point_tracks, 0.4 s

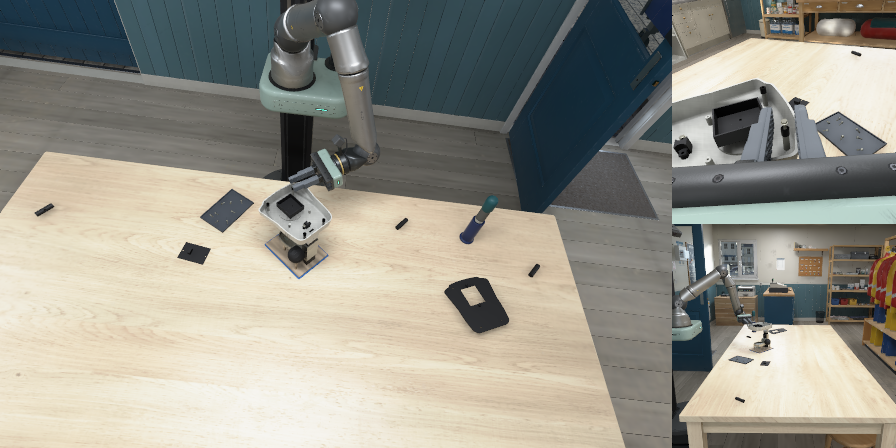R -113 -113 1058, -90 41 -15, -43 -77 47, 20. Base. Camera 1788, 9 -57 -82
0: (333.3, 165.3, 1.076)
1: (297.0, 187.2, 1.049)
2: (291.6, 177.0, 1.068)
base: (0.000, 0.000, 0.000)

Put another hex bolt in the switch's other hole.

0: (333.4, 165.3, 1.076)
1: (297.2, 187.5, 1.048)
2: (291.6, 176.8, 1.068)
